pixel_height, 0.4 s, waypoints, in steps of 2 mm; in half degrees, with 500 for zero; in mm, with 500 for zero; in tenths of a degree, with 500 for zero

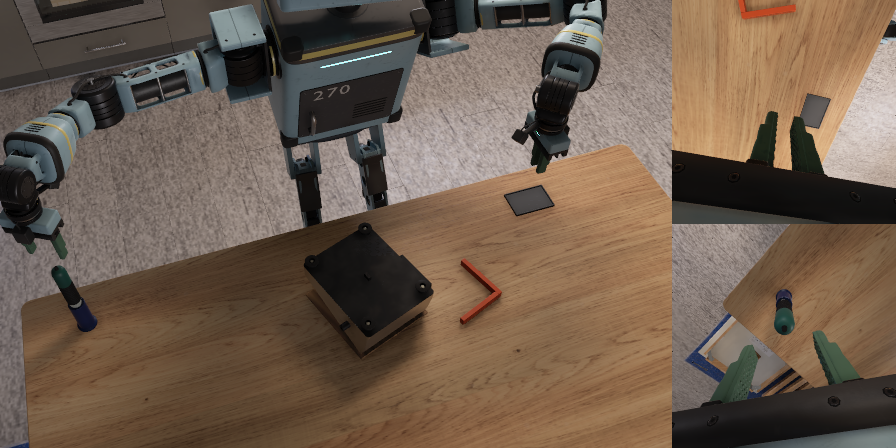R -645 1238 917, 0 100 -1, 98 0 -22, 62. L 434 1232 1136, 1 100 0, -31 1 95, 16. Base. Camera 2300, -2 79 62, 100 2 0

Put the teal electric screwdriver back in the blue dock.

done
